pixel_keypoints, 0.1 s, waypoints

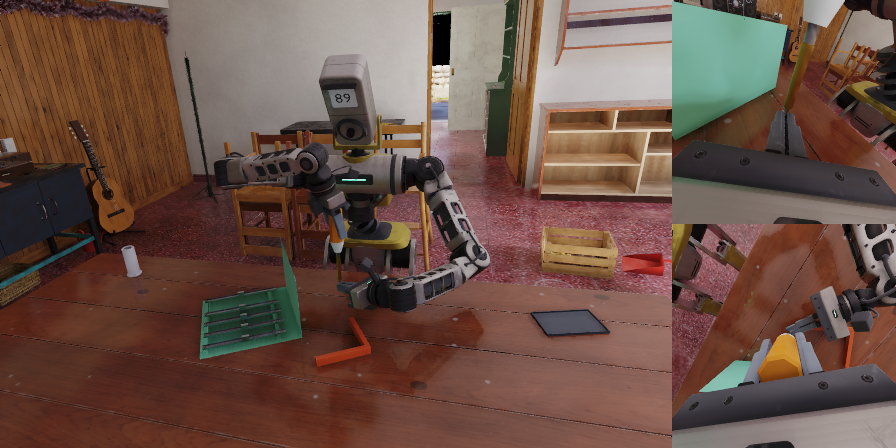R 6 19 1098, 29 84 47, 51 28 -82, 33. L 18 168 1144, -65 0 76, 73 -30 62, 2. Base. Camera 1417, -6 -93 -37

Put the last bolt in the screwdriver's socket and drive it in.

R487451502497508498505515505 L538599501508590498504593502 B500500500
